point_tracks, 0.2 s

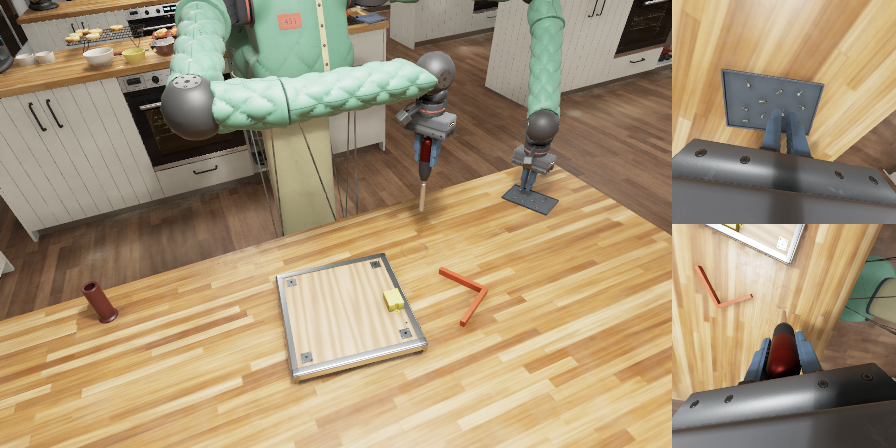R 222 -161 1008, 6 78 63, -74 -39 55, 32. L 609 -123 1307, 7 77 63, -65 -45 61, 9. Base. Camera 821, -7 -77 -63
0: (429.5, 111.3, 0.933)
1: (434.4, 160.8, 0.993)
2: (416.2, 154.4, 1.022)
10: (534.3, 151.6, 1.230)
11: (521.1, 182.9, 1.316)
12: (529.7, 186.5, 1.298)
base: (0.000, 0.000, 0.000)

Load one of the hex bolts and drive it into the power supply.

0: (429.4, 110.9, 0.932)
1: (428.7, 158.4, 1.001)
2: (421.6, 155.9, 1.013)
10: (532.8, 156.1, 1.241)
11: (519.8, 186.8, 1.327)
12: (528.3, 190.5, 1.308)
